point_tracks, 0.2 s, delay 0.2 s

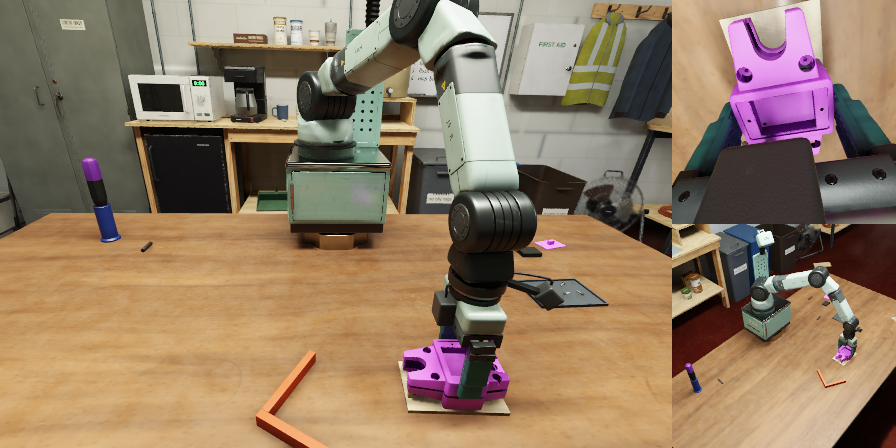R 177 200 480, -1 91 41, 1 -41 91, 84. Camera 1187, 3 -91 -41
0: (472.4, 292.8, 0.431)
1: (470.2, 392.3, 0.433)
2: (446.6, 335.1, 0.528)

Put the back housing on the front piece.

0: (474.4, 293.5, 0.432)
1: (471.4, 390.9, 0.437)
2: (448.9, 337.1, 0.526)
